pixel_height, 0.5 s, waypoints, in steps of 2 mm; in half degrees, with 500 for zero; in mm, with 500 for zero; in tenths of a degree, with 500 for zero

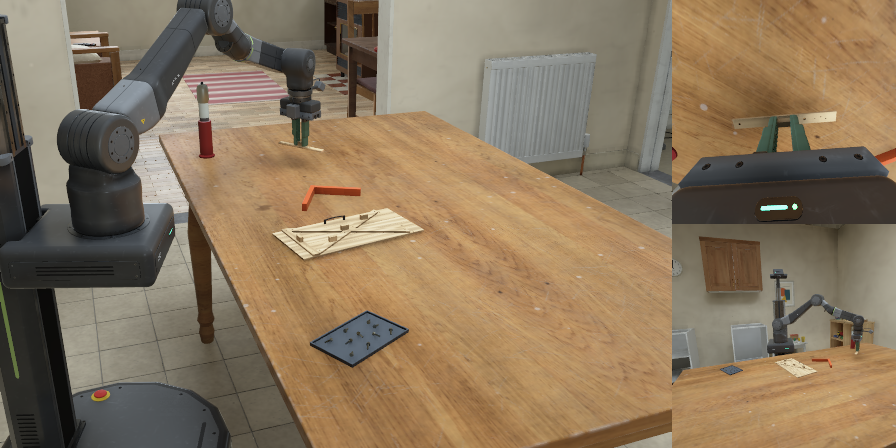R -98 588 1984, 0 100 1, 83 0 -55, 17. Base. Camera 1420, 0 39 92, 100 0 0

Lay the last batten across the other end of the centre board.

R300140416500500500493 B549364500
